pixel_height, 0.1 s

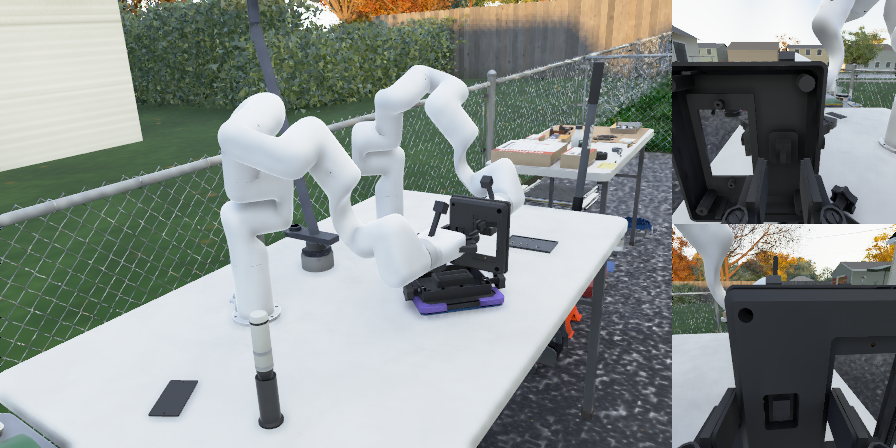R 266 482 1270, 67 1 74, 74 1 -67, 70. L 314 482 1336, -61 0 -80, -80 0 61, 27. Camera 677, -2 32 95, 100 7 0

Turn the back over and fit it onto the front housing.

R456235196499500500490 L479219197503497498500
